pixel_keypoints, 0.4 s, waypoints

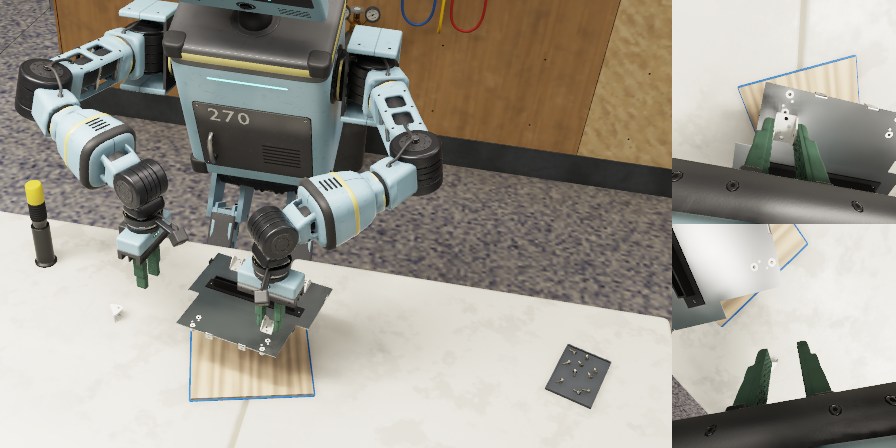R -350 96 1619, -7 79 60, -36 54 -76, 30. L -122 179 1601, -7 79 61, -93 -27 25, 22. Base. Camera 1291, 7 -79 -60

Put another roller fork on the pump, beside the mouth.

R309499500320563500306587500 L432583499423651498439659499 B500500500
